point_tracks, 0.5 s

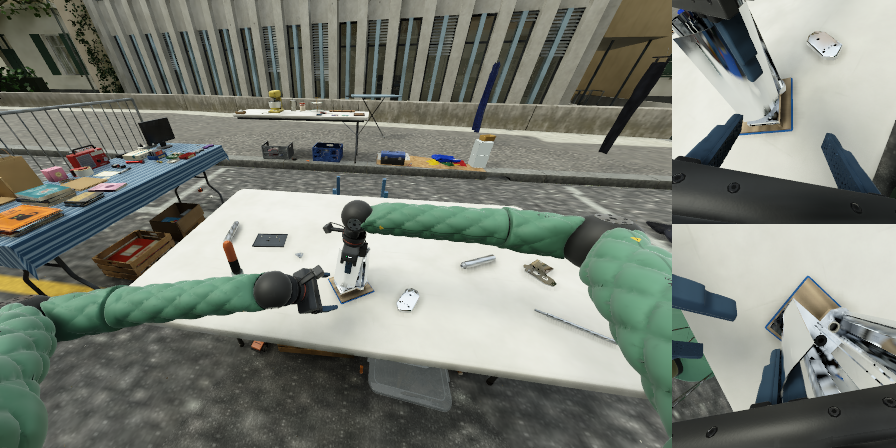R 40 145 730, -8 80 59, 22 -57 79, 2. L -21 205 685, 61 24 76, 24 85 -46, 90. Base. Camera 673, 0 -83 -56
0: (352.1, 239.8, 0.659)
1: (346.7, 270.1, 0.722)
2: (347.9, 265.2, 0.739)
10: (299.6, 289.3, 0.594)
11: (332.4, 308.3, 0.660)
12: (324.2, 272.7, 0.711)
base: (0.000, 0.000, 0.000)

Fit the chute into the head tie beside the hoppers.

0: (349.5, 239.3, 0.663)
1: (345.6, 269.6, 0.725)
2: (346.8, 265.3, 0.741)
10: (299.6, 289.2, 0.595)
11: (332.4, 308.3, 0.660)
12: (324.2, 272.7, 0.711)
